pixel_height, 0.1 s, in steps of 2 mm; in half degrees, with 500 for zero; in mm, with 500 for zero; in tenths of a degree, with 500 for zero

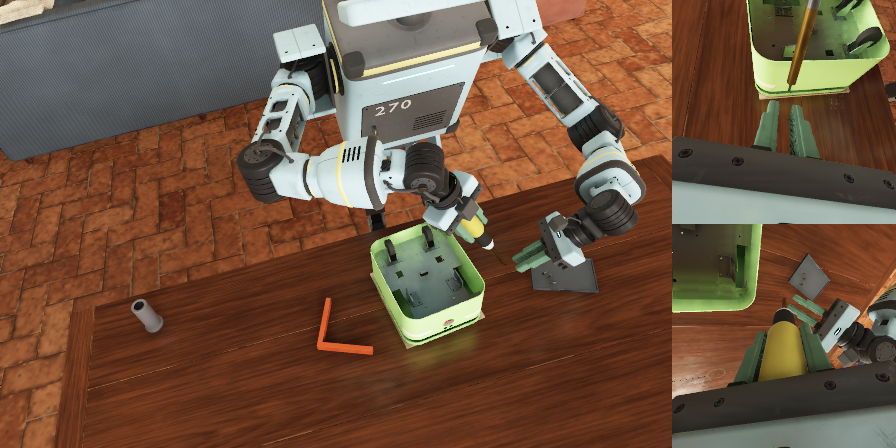R 171 806 627, 48 88 3, 63 -37 68, 36. L 284 949 631, -74 67 -4, -4 1 100, 14. Base. Camera 1862, -10 77 63, 99 13 0

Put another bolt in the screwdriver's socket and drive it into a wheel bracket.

R466220538499500523490 L527259457484517494500 B500500500
